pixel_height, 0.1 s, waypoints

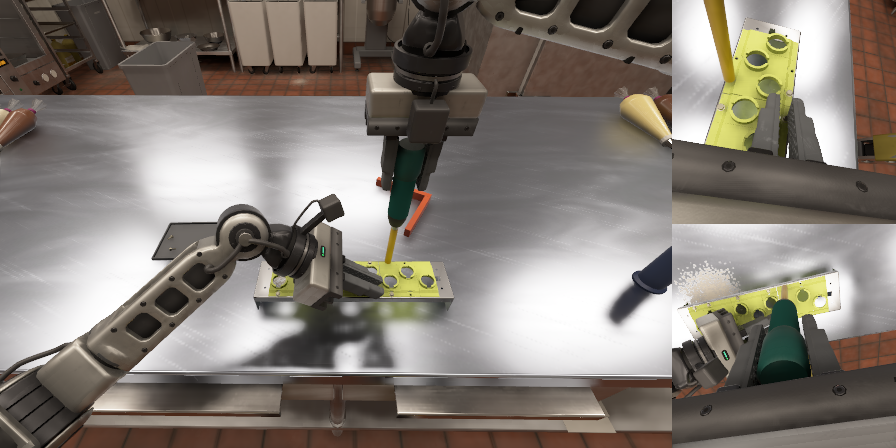R 88 227 310, 0 100 2, 100 0 0, 34. L 57 384 253, 82 57 0, -1 0 -100, 10. Base. Head 0 45. Camera 443, 0 71 71, 100 0 0

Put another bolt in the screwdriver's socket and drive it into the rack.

R403181212498501500490 L372285059500500501501 B501500500 E499496
